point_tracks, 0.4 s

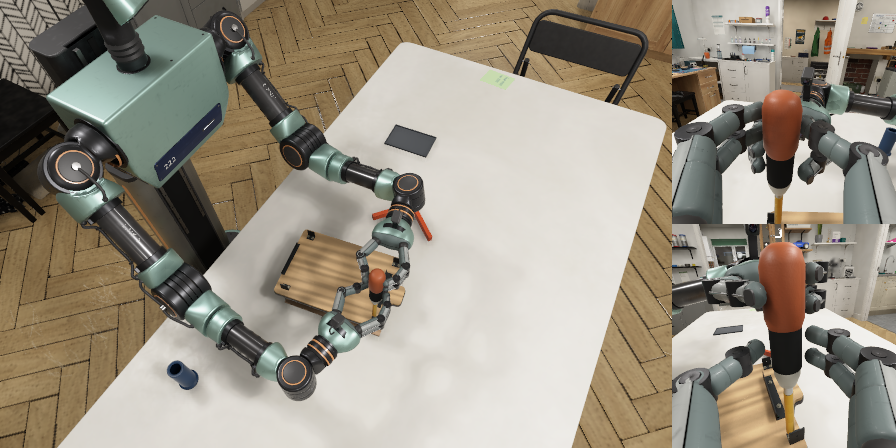R 80 147 942, 66 -64 40, 75 52 -41, 36, tips 0 -26 144, 12 27 146, -12 27 146. L 82 114 905, -37 79 -49, -93 -28 26, 26, tips 0 20 145, 12 -24 146, -12 -24 146. Base. Camera 1088, -5 -56 -83
0: (335.5, 333.7, 0.894)
1: (362.5, 284.6, 0.954)
2: (383.3, 300.1, 0.931)
3: (0.000, -0.026, 0.144)
4: (0.012, 0.027, 0.146)
5: (-0.012, 0.027, 0.146)
10: (393.3, 231.8, 0.964)
11: (364.5, 275.2, 0.911)
12: (386.1, 282.3, 0.900)
13: (0.000, 0.020, 0.145)
14: (0.012, -0.024, 0.146)
15: (-0.012, -0.024, 0.146)
base: (0.000, 0.000, 0.000)

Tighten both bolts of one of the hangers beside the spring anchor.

0: (335.5, 334.2, 0.896)
1: (360.5, 283.6, 0.957)
2: (385.3, 302.1, 0.929)
3: (0.000, -0.034, 0.146)
4: (0.012, 0.032, 0.147)
5: (-0.012, 0.032, 0.147)
10: (393.0, 232.1, 0.966)
11: (367.7, 276.9, 0.912)
12: (382.3, 281.6, 0.904)
13: (0.000, -0.011, 0.129)
14: (0.012, 0.004, 0.134)
15: (-0.012, 0.003, 0.136)
